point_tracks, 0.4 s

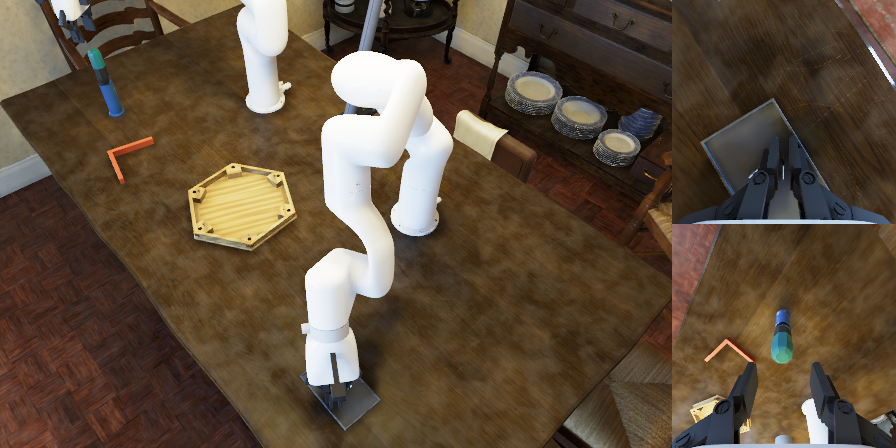R -701 -540 1489, -1 64 77, 20 -75 63, 56. L -3 343 1084, 6 92 39, -99 11 -10, 11. Camera 1084, 0 -64 -77
0: (65.3, -14.5, 1.397)
1: (74.7, 35.3, 1.465)
2: (88.4, 20.9, 1.513)
10: (329.7, 343.7, 1.037)
11: (326.0, 394.2, 1.083)
12: (341.2, 392.1, 1.086)

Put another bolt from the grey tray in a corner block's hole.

10: (329.7, 343.7, 1.037)
11: (328.7, 393.8, 1.083)
12: (338.5, 392.5, 1.085)
